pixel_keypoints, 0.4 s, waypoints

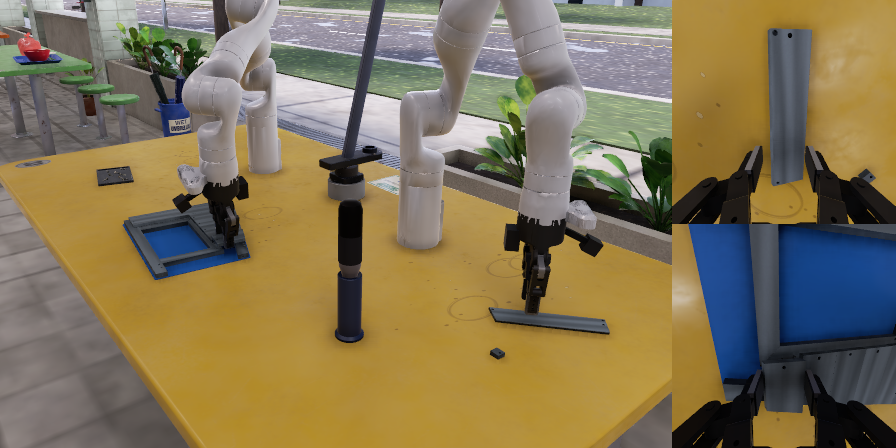R -238 18 1226, -4 81 59, -49 -53 69, 43. L 330 120 974, -1 94 35, -20 34 -92, 47. Camera 536, 0 -92 -39

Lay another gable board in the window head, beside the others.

R384443501394524504384502500 L702505500695617500690591500
